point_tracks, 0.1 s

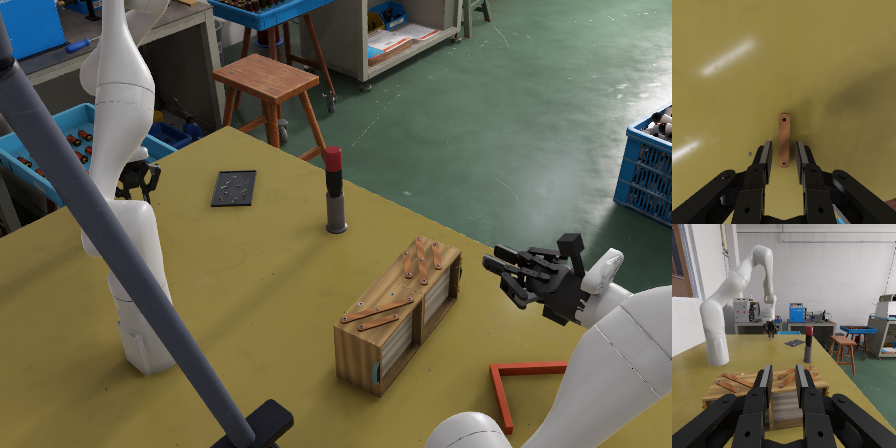R 258 57 1081, -74 -38 56, 68 -46 57, 26. L -460 -59 1632, 4 80 59, -95 22 -24, 26. Camera 945, -4 -80 -60
0: (575.1, 293.8, 1.013)
1: (494.4, 267.4, 1.068)
2: (510.6, 252.8, 1.094)
10: (125.5, 153.1, 1.561)
11: (126.5, 199.8, 1.627)
12: (146.7, 195.6, 1.638)

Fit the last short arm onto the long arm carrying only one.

0: (575.1, 293.8, 1.013)
1: (494.5, 267.5, 1.068)
2: (510.6, 252.8, 1.094)
10: (126.5, 156.8, 1.565)
11: (128.8, 202.9, 1.632)
12: (146.3, 199.2, 1.642)
